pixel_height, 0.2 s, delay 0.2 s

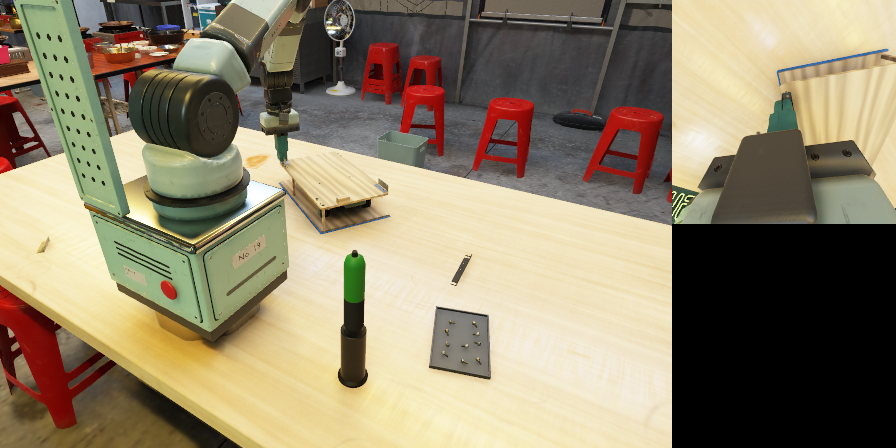R -154 483 1178, 0 100 0, 91 0 42, 0. Camera 579, 0 51 86, 100 1 0

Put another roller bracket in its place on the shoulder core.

R281158086500500500500
